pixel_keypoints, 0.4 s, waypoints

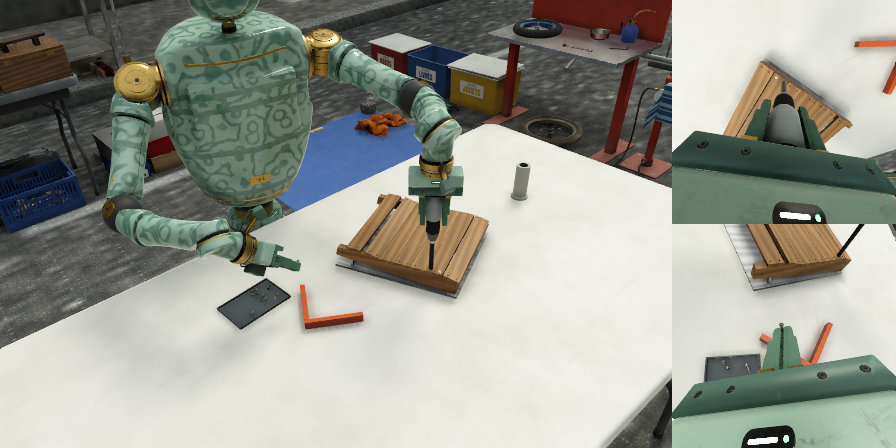R -96 95 1256, 74 31 60, 64 -2 -77, 2. L 213 -11 1214, 6 82 57, -99 -2 13, 36. Base. Camera 893, -6 -82 -57

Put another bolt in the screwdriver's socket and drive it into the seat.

R435539515483533498486536501 L598422503585493503607494504 B500500500
